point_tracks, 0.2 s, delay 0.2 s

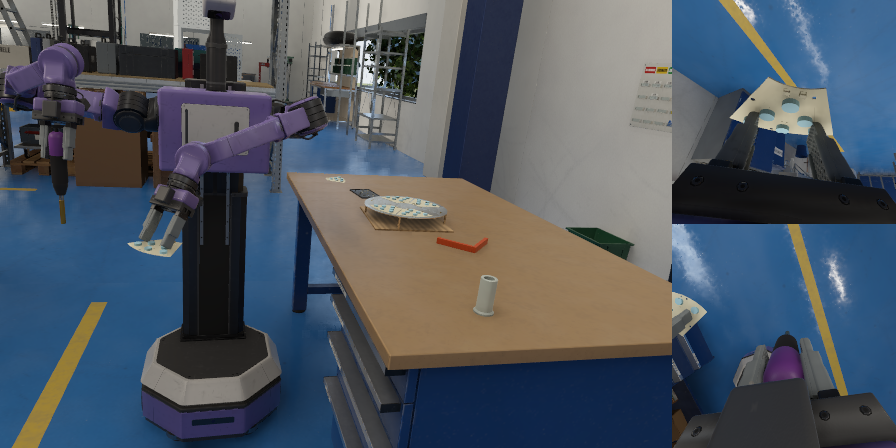R -644 -161 1160, -7 100 4, -99 -7 -8, 37. L -407 34 1139, -34 91 -25, 88 21 -43, 57. Base. Camera 523, 8 -95 -29
0: (58.6, 100.8, 1.156)
1: (68.9, 154.0, 1.162)
2: (43.1, 152.1, 1.158)
10: (177.9, 191.2, 1.169)
11: (168.0, 242.1, 1.122)
12: (143.5, 234.4, 1.156)
base: (0.000, 0.000, 0.000)

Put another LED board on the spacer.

0: (58.6, 100.7, 1.154)
1: (60.6, 153.4, 1.159)
2: (51.5, 152.7, 1.158)
10: (178.0, 191.7, 1.168)
11: (166.4, 242.3, 1.124)
12: (145.1, 235.5, 1.152)
base: (-0.030, 0.000, 0.000)
